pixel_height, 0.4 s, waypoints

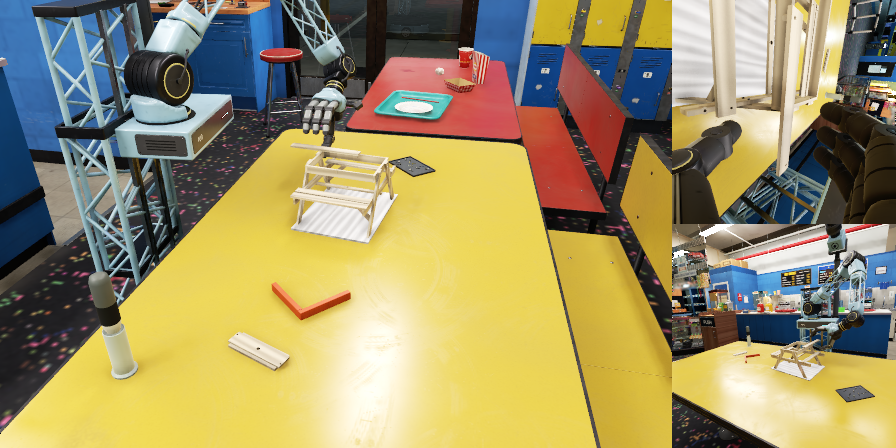R -52 547 1492, -22 55 -80, -17 -83 -53, 90, tips 0 -63 176, 30 50 178, 0 50 178, -30 50 178. Base. Camera 729, 0 49 87, 100 1 0

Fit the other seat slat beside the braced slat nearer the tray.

R318140171455497514468t500516500i500481500m500481500r500481500 B500500500
